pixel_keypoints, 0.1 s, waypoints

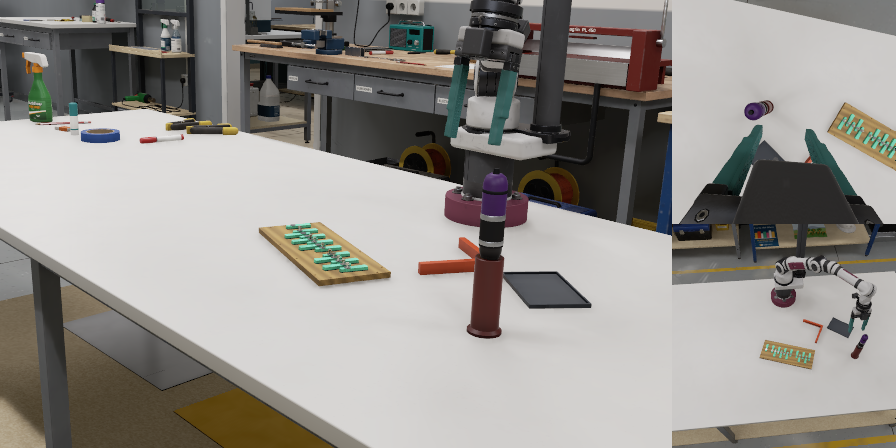R 186 -124 1125, -16 98 14, -73 -21 65, 60. Camera 1213, 2 -96 -27

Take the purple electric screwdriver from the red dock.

R668260474681401467624390456
